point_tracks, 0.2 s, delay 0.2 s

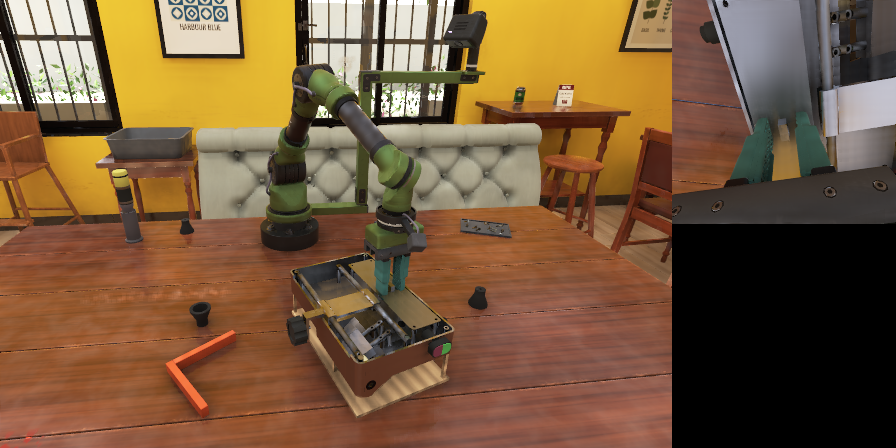R 102 113 754, -1 91 42, -90 17 -40, 26. Camera 535, 1 -91 -42
0: (393.9, 225.1, 0.703)
1: (399.6, 280.2, 0.763)
2: (378.7, 285.9, 0.744)

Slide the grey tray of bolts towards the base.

0: (396.6, 214.2, 0.700)
1: (399.1, 270.8, 0.758)
2: (383.9, 275.1, 0.743)
